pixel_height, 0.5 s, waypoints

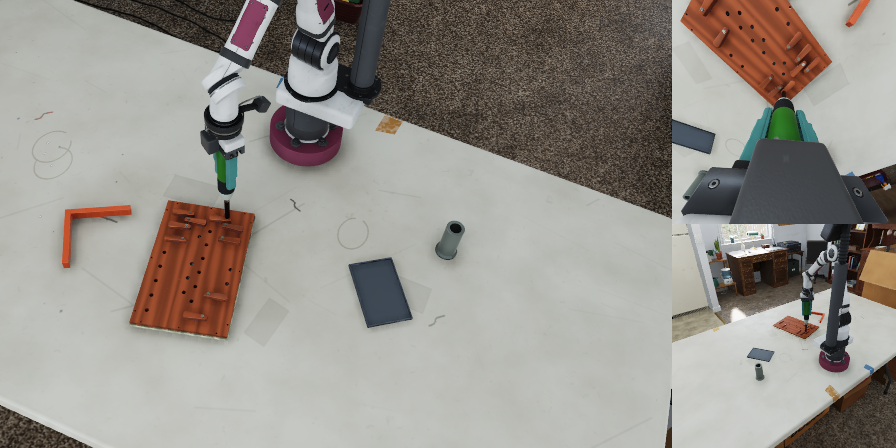R -100 1081 855, -1 100 0, -56 0 83, 34. Camera 1255, 9 82 57, 99 -11 0

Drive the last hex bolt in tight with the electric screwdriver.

R224174174500500500466
